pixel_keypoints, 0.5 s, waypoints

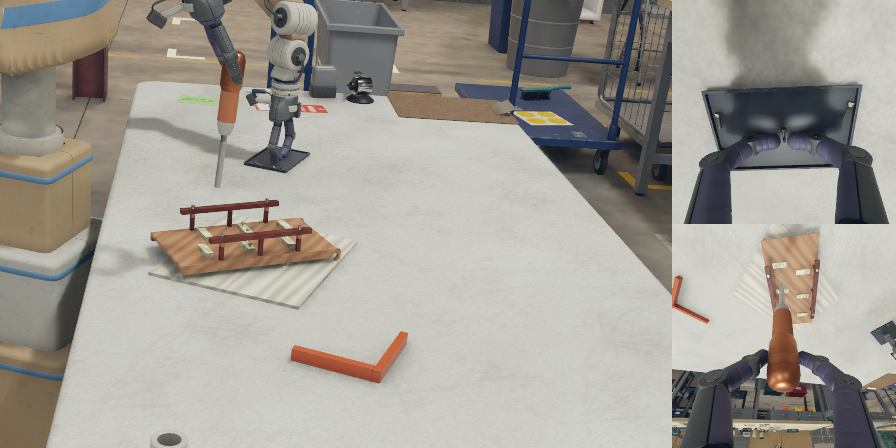R -161 -237 1704, 31 80 51, -33 -41 85, 29, tips 0 -24 145, 0 21 146. L -121 -137 2376, -9 93 36, 32 -31 89, 6, tips 0 11 129, 0 -11 130. Base. Camera 739, 9 -93 -36

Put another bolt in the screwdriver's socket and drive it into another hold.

R367165500398274504393265496t500524490i500466482 L448327500445405499441408501t500491496i500513493 B500500500
